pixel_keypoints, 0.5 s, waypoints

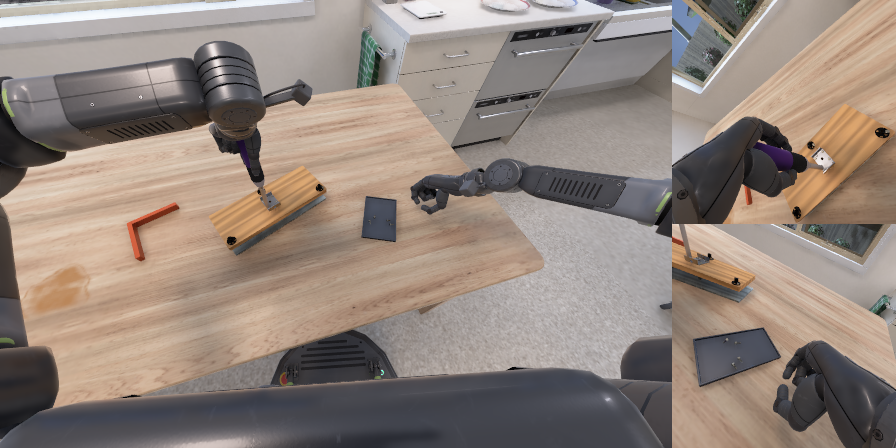R 239 -49 653, -28 63 72, -54 -73 43, 2, tips 17 35 106, 18 59 107, 6 43 74, -10 40 66, -22 39 60. L -181 -131 491, -8 60 80, 48 72 -50, 23, tips 15 -26 124, 23 -65 125, 6 -64 125, -10 -43 56, -22 -42 51. Base. Head -3 53. Camera 560, 0 -53 -85

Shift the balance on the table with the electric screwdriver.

R607424501583475503580472497t500500500i500500500m500500500r500500498l500500499 L402325498418414506414402491t502476492i498515495m500507497r500500500l500500500 E499500
